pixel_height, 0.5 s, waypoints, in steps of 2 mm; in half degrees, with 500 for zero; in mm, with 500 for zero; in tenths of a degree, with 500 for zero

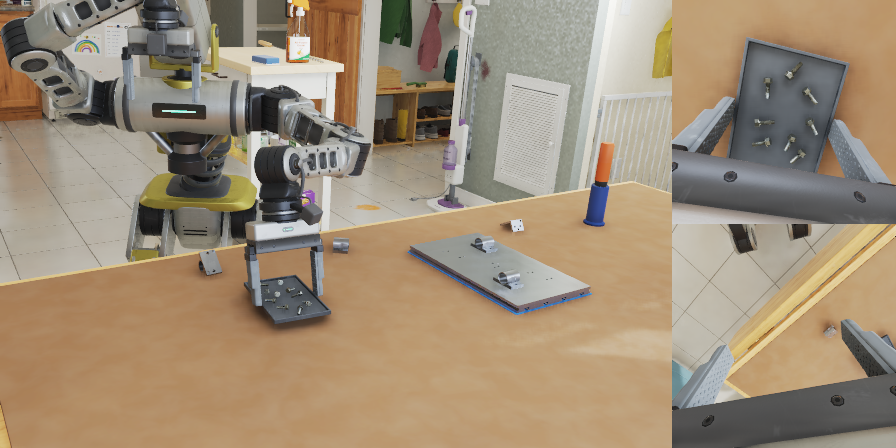R -313 231 1324, 0 100 1, 100 0 1, 110. L -57 497 1047, 11 97 -23, -90 0 -43, 96. Base. Camera 1285, 2 34 94, 100 -4 0

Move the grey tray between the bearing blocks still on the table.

R162093527500500500500 L287277406500500500490 B500500500
